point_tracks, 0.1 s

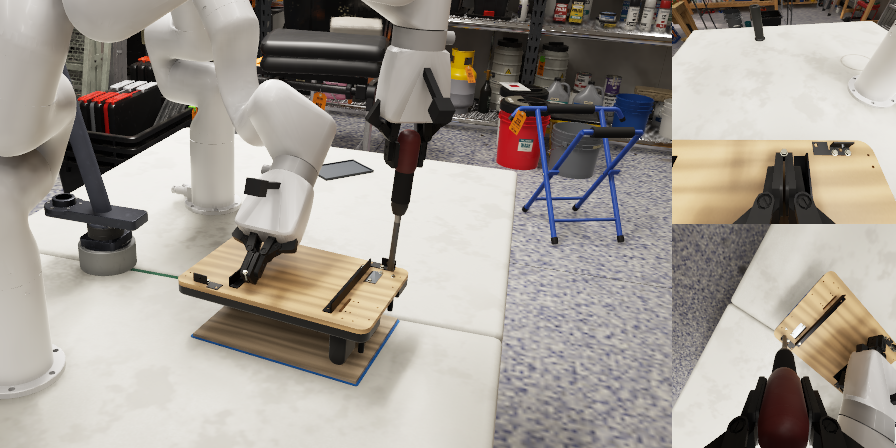R 103 -110 1041, -8 92 38, -94 6 -34, 34. L -123 62 1048, -33 85 -41, -92 -20 33, 2. Camera 610, 5 -91 -40
0: (414.4, 67.3, 0.995)
1: (420.8, 148.3, 1.050)
2: (387.9, 149.1, 1.032)
10: (281.8, 197.5, 1.097)
11: (246.4, 262.9, 1.051)
12: (259.3, 266.1, 1.044)

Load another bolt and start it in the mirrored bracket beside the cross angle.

0: (413.2, 67.8, 0.995)
1: (409.7, 149.0, 1.044)
2: (397.3, 149.3, 1.037)
10: (281.9, 197.5, 1.097)
11: (247.0, 263.0, 1.051)
12: (258.8, 265.9, 1.044)
